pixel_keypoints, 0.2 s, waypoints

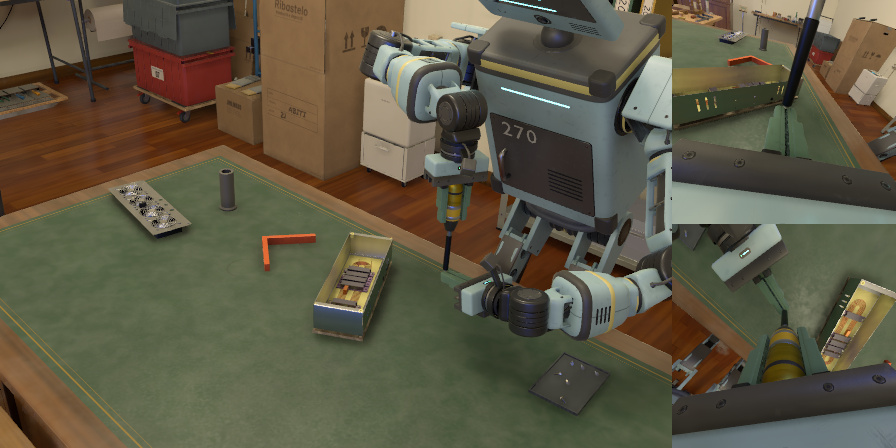R 225 -19 1418, -1 89 45, -96 12 -27, 32. L 227 107 1478, -57 -25 78, 82 -26 51, 2. Base. Camera 918, 2 -88 -48

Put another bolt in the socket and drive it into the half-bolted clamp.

R620401502620486499611488506 L654606501614576500608580502 B500500500
